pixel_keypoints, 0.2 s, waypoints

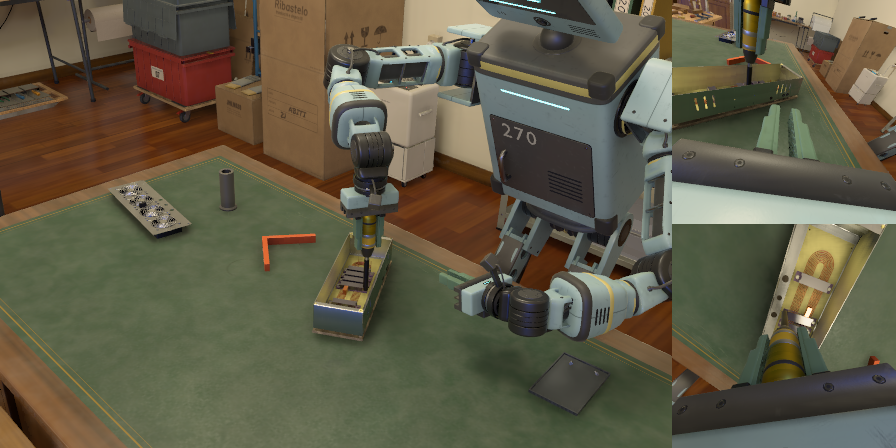R 68 38 1548, -1 89 45, -95 13 -27, 32. L 228 108 1481, -57 -24 79, 82 -26 51, 12. Base. Camera 918, 2 -88 -48

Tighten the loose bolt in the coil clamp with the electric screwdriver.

R532451501535527499526529504 L654607500617575500605582500 B500500500
